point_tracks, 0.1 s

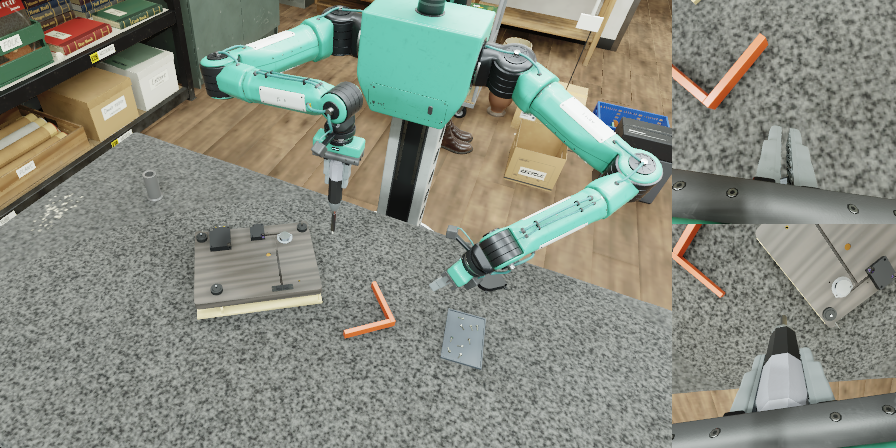R 1 -106 1138, -5 72 69, -94 -26 20, 32. L 252 151 1177, -51 47 72, 65 -34 68, 7. Base. Camera 1751, 6 -72 -69
0: (338.3, 137.1, 1.055)
1: (345.8, 181.7, 1.133)
2: (325.3, 176.4, 1.143)
10: (470.4, 264.1, 1.090)
11: (438.5, 281.2, 1.186)
12: (433.1, 285.8, 1.168)
base: (0.000, 0.000, 0.000)

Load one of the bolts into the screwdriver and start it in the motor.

0: (313.7, 137.2, 1.063)
1: (320.7, 180.9, 1.143)
2: (304.5, 176.7, 1.151)
10: (476.9, 273.3, 1.070)
11: (456.1, 297.9, 1.165)
12: (448.8, 302.4, 1.149)
